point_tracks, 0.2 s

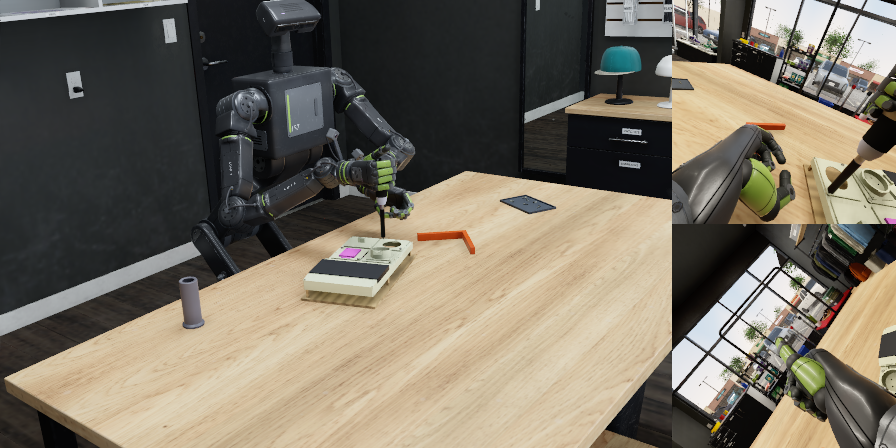R 170 -152 1927, 99 -15 -4, 0 25 -97, 0, tips 65 95 80, 22 33 69, 5 28 64, -11 27 63, -28 40 72. L 158 -13 2055, 2 78 -62, -99 10 10, 2, tips 17 -35 106, 19 -59 108, 6 -43 74, -10 -40 66, -21 -39 60. Base. Camera 731, -6 -94 -32
0: (355.8, 169.1, 1.932)
1: (403.3, 161.2, 1.937)
2: (404.0, 162.5, 1.917)
3: (0.065, 0.095, 0.080)
4: (0.022, 0.033, 0.069)
5: (0.005, 0.028, 0.064)
6: (-0.011, 0.027, 0.063)
7: (-0.028, 0.040, 0.072)
10: (391.9, 184.0, 2.130)
11: (390.6, 218.4, 2.056)
12: (398.7, 217.6, 2.054)
13: (0.017, -0.035, 0.106)
14: (0.019, -0.059, 0.108)
15: (0.006, -0.043, 0.074)
16: (-0.010, -0.040, 0.066)
17: (-0.021, -0.039, 0.060)
base: (0.000, 0.000, 0.000)

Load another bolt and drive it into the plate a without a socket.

0: (355.7, 168.7, 1.932)
1: (403.3, 161.0, 1.937)
2: (403.9, 162.3, 1.917)
3: (0.064, 0.096, 0.080)
4: (0.022, 0.035, 0.064)
5: (0.005, 0.033, 0.058)
6: (-0.011, 0.030, 0.059)
7: (-0.028, 0.040, 0.071)
10: (391.8, 183.9, 2.130)
11: (390.5, 218.3, 2.056)
12: (398.7, 217.5, 2.054)
13: (0.018, -0.035, 0.106)
15: (0.006, -0.044, 0.074)
16: (-0.010, -0.040, 0.065)
